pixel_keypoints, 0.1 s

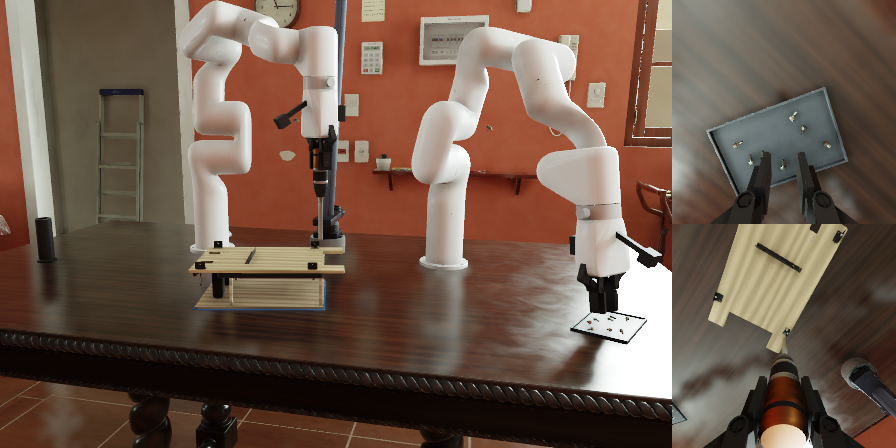R -35 -148 1248, 0 98 18, -47 -16 87, 34. L 501 140 1037, 8 100 4, -87 9 -48, 26. Camera 386, 1 -98 -19

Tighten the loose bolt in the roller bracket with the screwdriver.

R482319499487401502479400496 L761515500
